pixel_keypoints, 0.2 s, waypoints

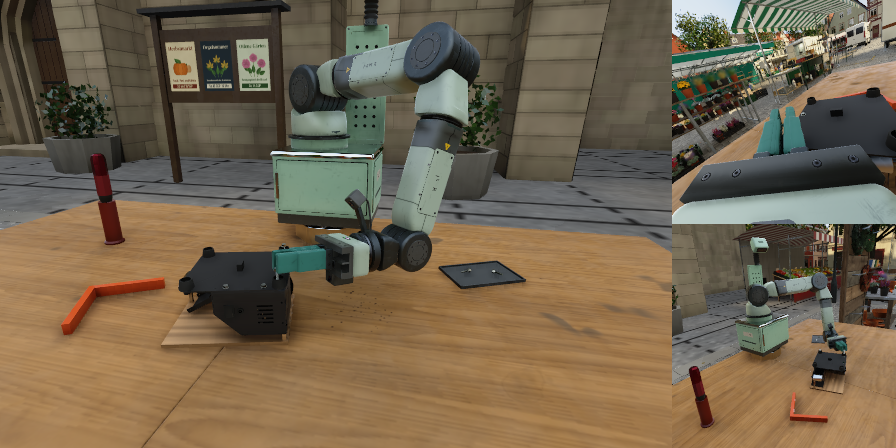R -79 55 527, -88 6 -46, -47 -17 87, 8. Camera 353, 0 -95 -32

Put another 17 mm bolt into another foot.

R515541503447557511443551497
